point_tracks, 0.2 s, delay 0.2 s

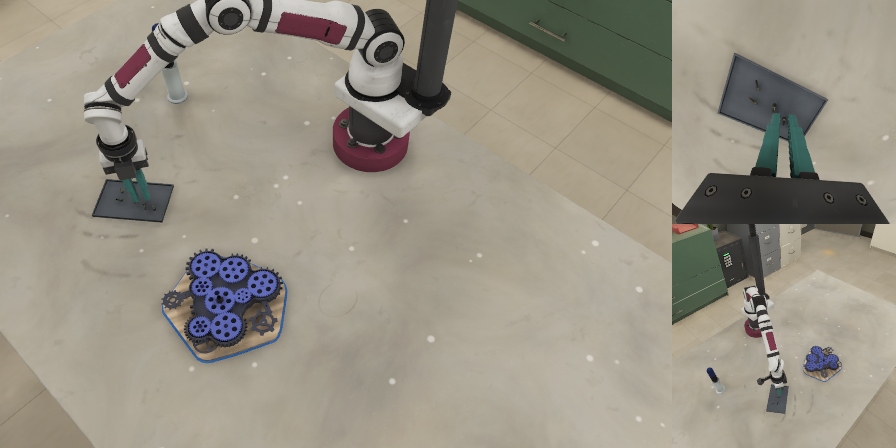R -402 -60 1246, 0 57 82, 97 -21 14, 11. Camera 1024, 0 -57 -82
0: (122.6, 155.1, 1.147)
1: (131.8, 195.3, 1.243)
2: (147.0, 192.2, 1.248)

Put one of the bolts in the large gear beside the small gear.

0: (124.6, 158.2, 1.154)
1: (133.6, 197.9, 1.251)
2: (148.7, 194.8, 1.255)
